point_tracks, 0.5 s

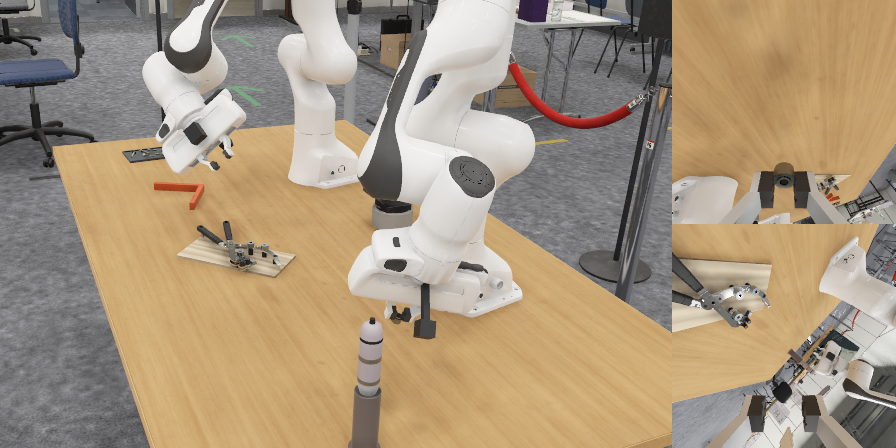R -247 -139 1643, 57 78 -27, 74 -62 -24, 28. L 101 140 1213, -30 74 60, -95 -18 -25, 15. Camera 1522, 4 -91 -41
0: (190.7, 116.5, 1.676)
1: (211.7, 165.2, 1.649)
2: (227.6, 150.7, 1.638)
10: (427.4, 257.7, 1.140)
11: (388.8, 310.0, 1.208)
12: (409.3, 313.4, 1.217)

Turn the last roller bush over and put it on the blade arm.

0: (163.5, 144.8, 1.746)
1: (195.0, 172.2, 1.685)
2: (196.2, 151.6, 1.665)
10: (375.1, 226.2, 1.180)
11: (333.7, 265.5, 1.259)
12: (344.4, 267.3, 1.268)
